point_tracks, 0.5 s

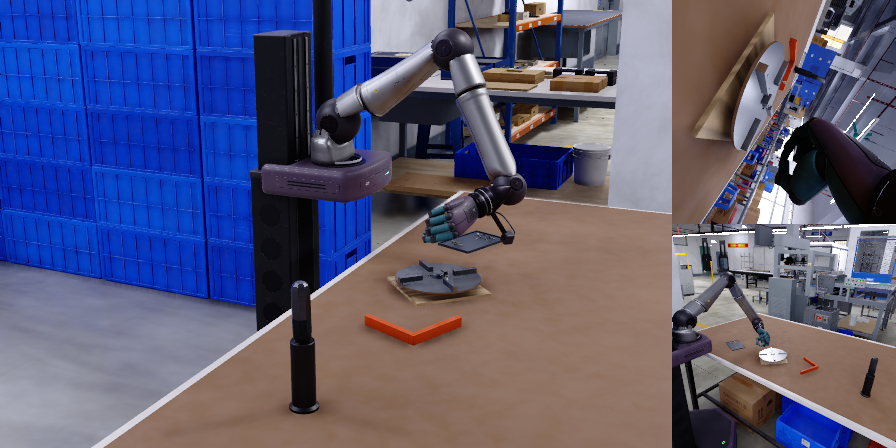R 186 28 1956, -91 31 27, -19 27 -94, 0, tips 18 40 106, 19 52 108, 7 44 71, -10 41 62, -21 39 57. Base. Camera 682, -1 -96 -29
0: (471.8, 219.1, 1.923)
1: (420.1, 234.6, 1.965)
2: (419.2, 237.2, 1.946)
3: (0.018, 0.040, 0.106)
4: (0.019, 0.052, 0.108)
5: (0.007, 0.044, 0.071)
6: (-0.010, 0.041, 0.062)
7: (-0.021, 0.039, 0.057)
base: (0.000, 0.000, 0.000)

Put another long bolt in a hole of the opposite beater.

0: (470.7, 234.9, 1.928)
1: (419.3, 249.5, 1.972)
2: (418.2, 252.2, 1.953)
3: (0.018, 0.040, 0.105)
4: (0.020, 0.051, 0.107)
5: (0.006, 0.043, 0.071)
